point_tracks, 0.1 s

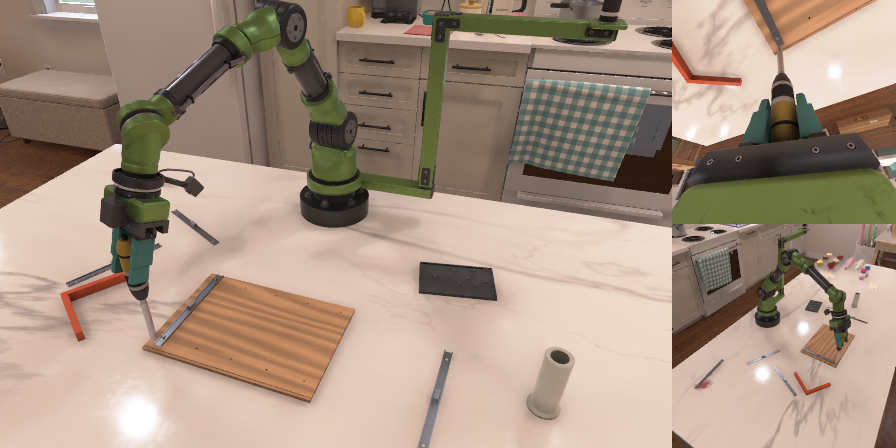R -313 69 742, -21 94 29, 80 33 -51, 35. Camera 632, -1 -84 -54
0: (136.3, 193.3, 0.708)
1: (119.0, 261.9, 0.756)
2: (139.9, 275.4, 0.729)

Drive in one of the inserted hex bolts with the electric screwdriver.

0: (138.1, 192.9, 0.711)
1: (122.6, 262.4, 0.757)
2: (139.7, 273.5, 0.734)
